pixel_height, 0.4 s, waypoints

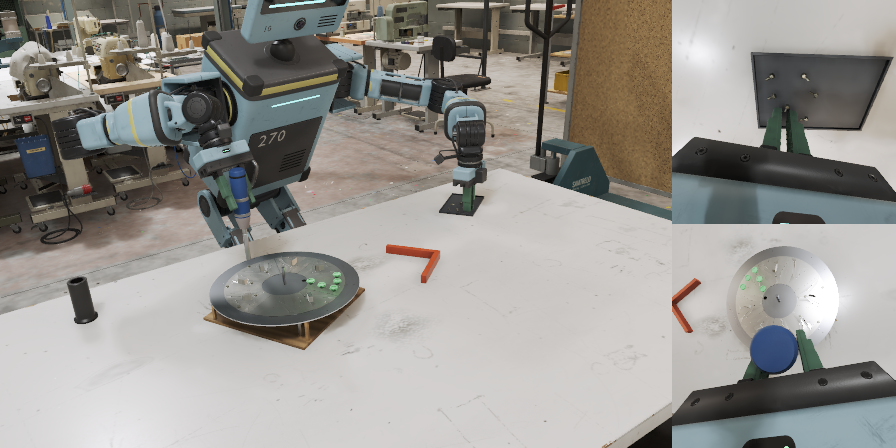R -224 437 1173, 34 86 -37, -74 0 -67, 34. L 335 630 1556, 1 100 -1, 59 0 81, 9. Base. Camera 645, -2 39 92, 100 6 0

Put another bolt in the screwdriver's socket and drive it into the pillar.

R240206195501499500466 L468205014499498500501 B501500500
